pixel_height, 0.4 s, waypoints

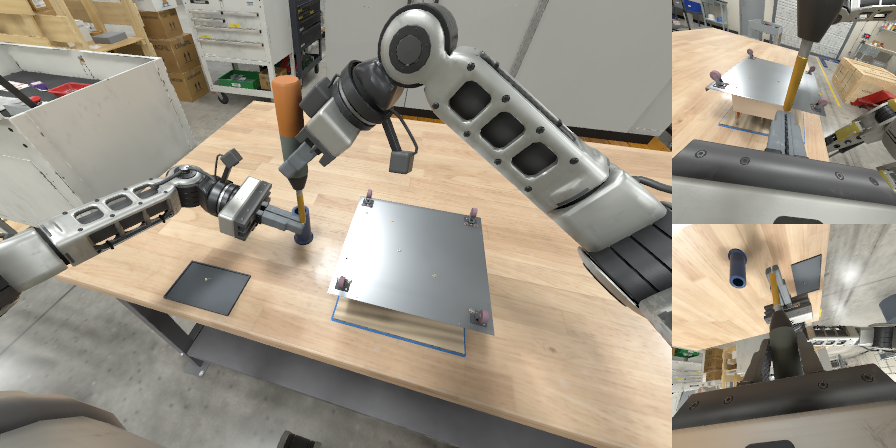R -58 219 340, -64 73 23, -34 0 -94, 34. L -70 357 342, 94 25 -23, -24 0 -97, 2. Base. Head 16 46. Camera 511, 0 72 70, 100 0 0

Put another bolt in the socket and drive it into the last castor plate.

R295159293500534500466 L296224155500500500498 B500500500 E501500
